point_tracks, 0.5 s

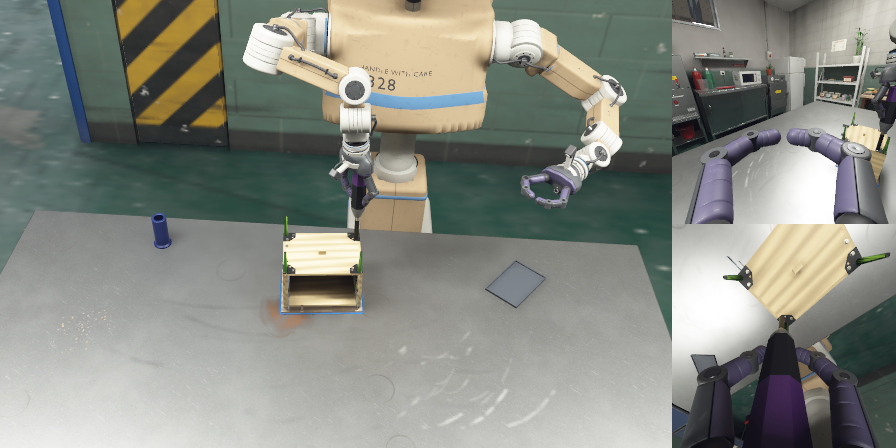R 51 -67 1787, 4 69 73, -73 -48 49, 27, tips 0 -26 146, 0 18 146. L 440 -54 1672, -74 44 -52, -68 -51 53, 5, tips 0 11 130, 0 -11 131. Base. Camera 1416, 3 -75 -66
0: (355.4, 157.2, 1.700)
1: (363.5, 199.4, 1.776)
2: (349.0, 190.4, 1.799)
3: (0.000, -0.026, 0.146)
4: (0.000, 0.018, 0.146)
10: (562.4, 177.4, 1.735)
11: (526.8, 196.2, 1.679)
12: (536.1, 201.8, 1.666)
13: (0.000, 0.011, 0.130)
14: (0.000, -0.011, 0.131)
base: (0.000, 0.000, 0.000)

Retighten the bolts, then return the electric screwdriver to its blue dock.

0: (355.8, 153.6, 1.693)
1: (361.5, 194.7, 1.772)
2: (351.7, 188.6, 1.787)
3: (0.000, 0.001, 0.135)
4: (0.000, -0.020, 0.124)
10: (562.4, 177.1, 1.735)
11: (526.9, 195.9, 1.679)
12: (536.1, 201.5, 1.666)
